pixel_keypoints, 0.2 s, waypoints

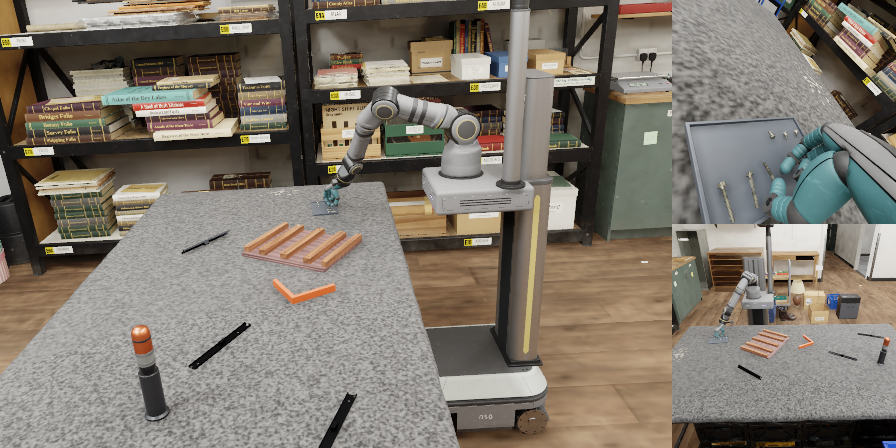R -19 -67 2205, -2 95 30, -62 -25 75, 2, tips 15 29 90, 15 50 92, 6 36 62. Base. Camera 743, -6 -93 -36

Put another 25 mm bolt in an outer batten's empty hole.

R495430500497476498491473502t500500500i500500500m500500500 B500500500
